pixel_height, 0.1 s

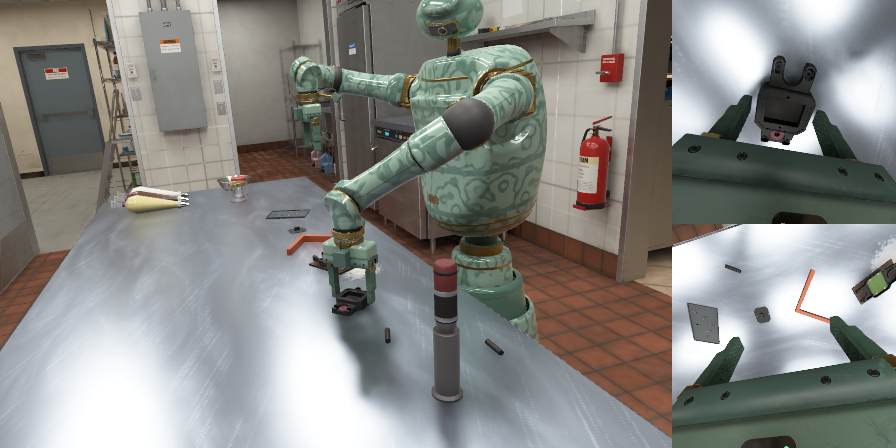R -86 191 1504, 1 100 0, 28 0 -96, 110. L 2 458 995, 1 100 0, 85 -1 -53, 78. Base. Camera 480, -2 28 96, 100 8 0

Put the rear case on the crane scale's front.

R312144289 L352296016500500500500 B500500500
